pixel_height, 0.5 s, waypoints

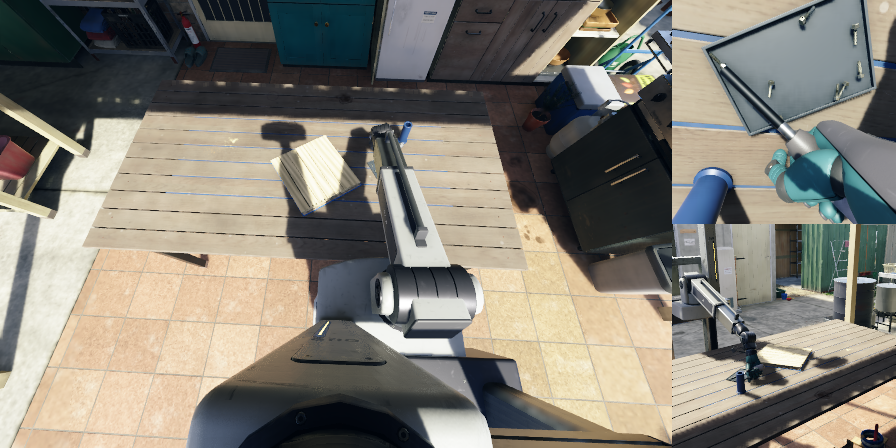R 243 858 764, 49 37 79, -37 91 -20, 0, tips 35 65 102, 18 32 74, 5 29 74, -9 26 68, -19 27 69. Base. Camera 884, 0 93 36, 100 0 0

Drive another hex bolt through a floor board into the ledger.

R386140027500502500500t499502499i501500500m500500500r499501485l502501478 B500500500
